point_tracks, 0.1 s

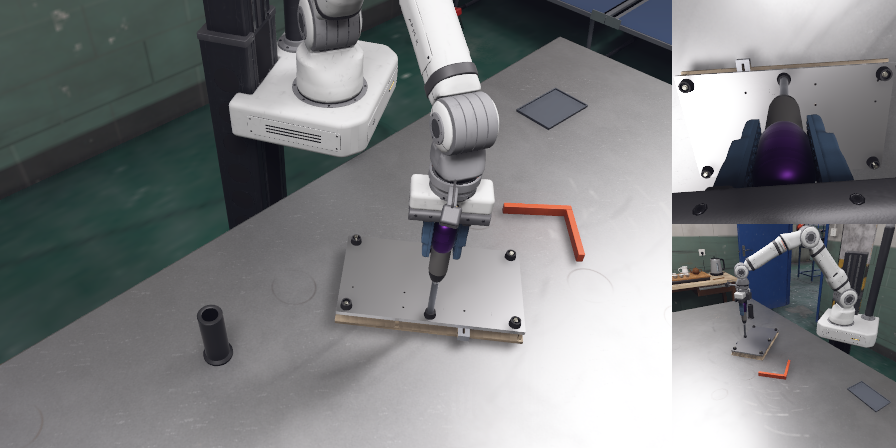R 156 36 955, -1 72 70, -99 -8 7, 34. Base. Camera 1651, 0 -71 -71
0: (451.7, 185.7, 0.872)
1: (459.1, 248.8, 0.954)
2: (422.4, 245.7, 0.957)
base: (0.000, 0.000, 0.000)

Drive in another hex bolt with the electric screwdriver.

0: (451.2, 189.8, 0.877)
1: (447.1, 251.1, 0.960)
2: (433.3, 249.9, 0.961)
